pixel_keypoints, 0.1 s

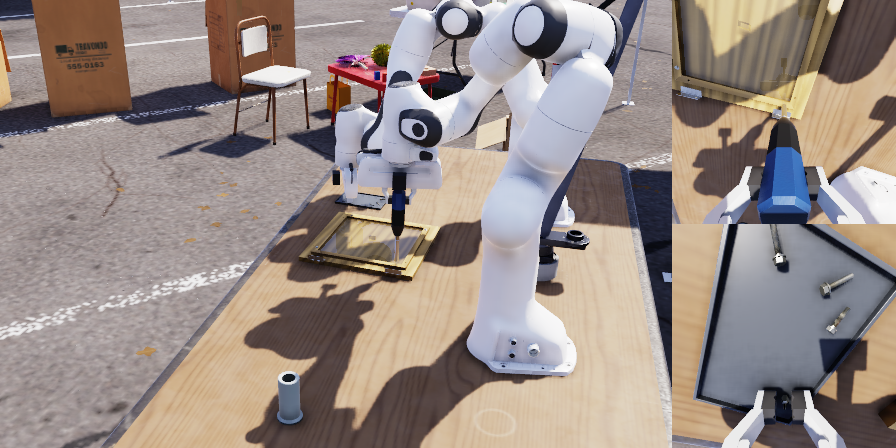R 41 -84 2251, 0 90 43, 5 43 -90, 13. L 152 -61 1769, 0 90 44, 99 4 -9, 32. Camera 901, 0 -90 -43

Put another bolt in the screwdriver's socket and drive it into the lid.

R513404500512456500513462500 L563390500565461501558461499
